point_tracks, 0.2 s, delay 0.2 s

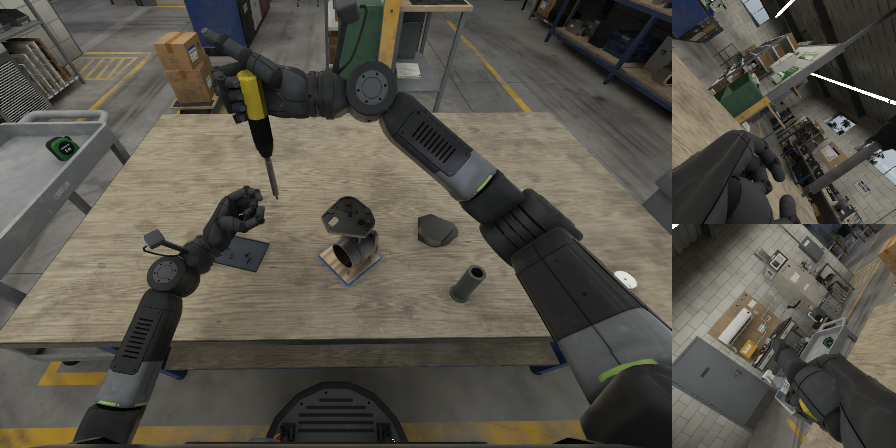R -172 -169 358, -82 46 -35, -57 -62 53, 0, tips 65 95 80, 22 47 76, 5 47 76, -12 46 76, -30 50 76. L -147 -44 567, 96 -27 4, 25 80 -55, 6, tips 18 -32 107, 18 -63 107, 6 -43 74, -10 -40 66, -22 -39 59. Base. Head 0 50. Camera 1411, 0 -63 -78
0: (285.0, 71.9, 0.400)
1: (207.6, 98.4, 0.353)
2: (202.7, 92.7, 0.363)
3: (0.065, 0.095, 0.080)
4: (0.022, 0.047, 0.076)
5: (0.005, 0.047, 0.076)
6: (-0.012, 0.046, 0.076)
7: (-0.030, 0.050, 0.076)
10: (208.9, 217.8, 0.562)
11: (265.7, 207.0, 0.560)
12: (264.3, 197.4, 0.574)
13: (0.018, -0.032, 0.107)
14: (0.018, -0.063, 0.107)
15: (0.006, -0.043, 0.074)
16: (-0.010, -0.040, 0.066)
17: (-0.022, -0.039, 0.059)
base: (0.000, 0.000, 0.000)
head: (0.000, 0.871)

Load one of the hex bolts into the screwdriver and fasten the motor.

0: (313.8, 75.8, 0.422)
1: (244.5, 101.7, 0.375)
2: (238.9, 96.3, 0.386)
3: (0.064, 0.096, 0.080)
4: (0.022, 0.047, 0.072)
5: (0.005, 0.047, 0.072)
6: (-0.012, 0.046, 0.074)
7: (-0.029, 0.049, 0.076)
10: (204.8, 195.0, 0.568)
11: (261.8, 208.9, 0.579)
12: (264.1, 199.2, 0.594)
14: (0.018, -0.062, 0.107)
15: (0.006, -0.044, 0.074)
16: (-0.010, -0.041, 0.066)
17: (-0.021, -0.039, 0.059)
